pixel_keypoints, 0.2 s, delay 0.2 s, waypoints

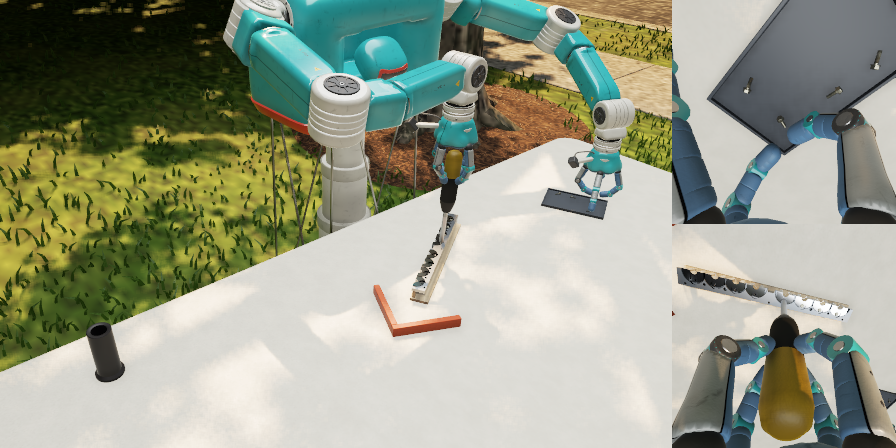R 235 -99 1182, 1 85 53, 80 -32 50, 26, tips 0 -19 123, 21 0 122, 0 21 123, -19 0 123. L 653 -71 1456, 4 86 51, -88 -21 42, 13, tips 0 13 111, 96 0 108, 0 -13 111, -96 0 108. Base. Camera 734, 0 -85 -53

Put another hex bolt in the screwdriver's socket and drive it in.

R619344500608429503619422497t498524486i471501482m493465476r533501478 L766390500748453501766458498t500500500i500500500m500501500r501500501 B500500500
